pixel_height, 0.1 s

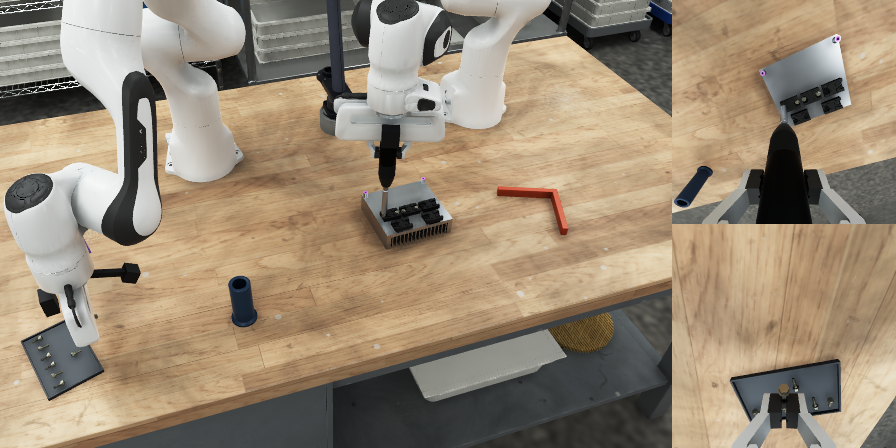R -432 849 683, 2 100 -1, 44 -1 -90, 3. L 100 705 967, 0 100 0, 100 0 -4, 34. Camera 917, 0 68 74, 100 0 0

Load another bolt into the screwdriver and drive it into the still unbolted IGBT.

R111301091501508497502 L390144234500500500466
